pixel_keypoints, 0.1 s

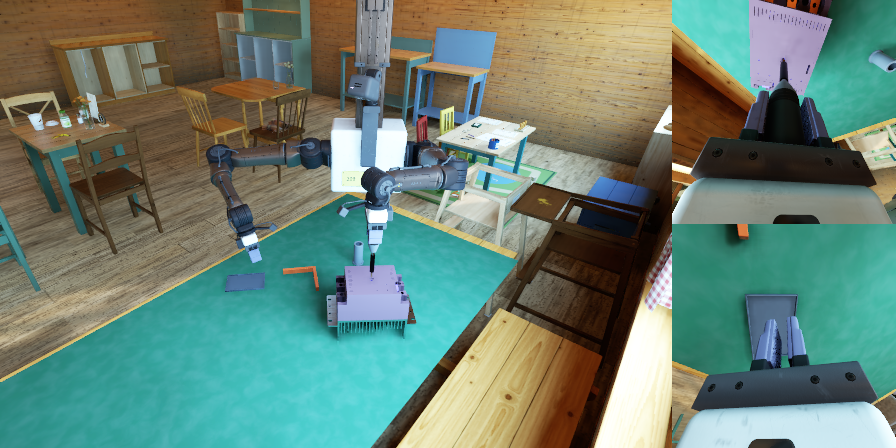R -306 128 1524, 25 91 32, 34 22 -91, 12. L 114 34 1196, -1 85 52, -4 -52 85, 37. Base. Camera 1024, 0 -85 -53

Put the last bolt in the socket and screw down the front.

R409506500 L539463499537513487537518513 B500500500
